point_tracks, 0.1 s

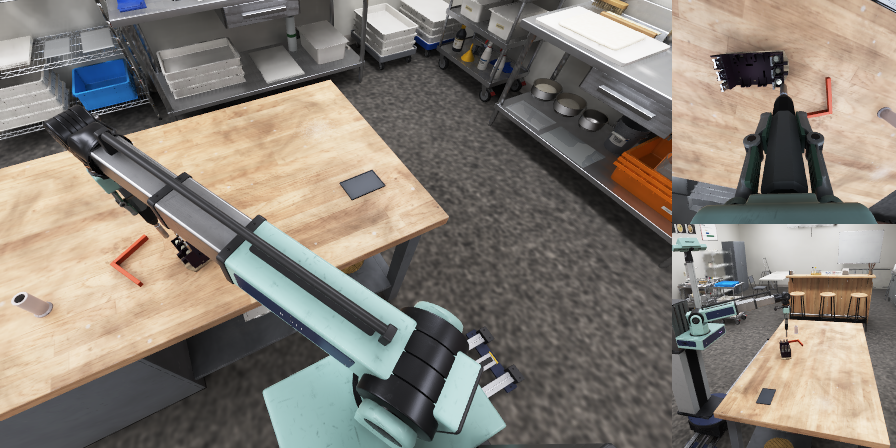R -494 -50 791, 2 57 82, -68 61 -41, 29. Base. Camera 899, 0 -58 -82
0: (108.9, 168.8, 0.692)
1: (146.8, 197.3, 0.801)
2: (128.7, 208.7, 0.781)
base: (0.000, 0.000, 0.000)

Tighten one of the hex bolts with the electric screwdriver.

0: (109.3, 168.7, 0.693)
1: (141.9, 200.4, 0.795)
2: (134.4, 205.1, 0.787)
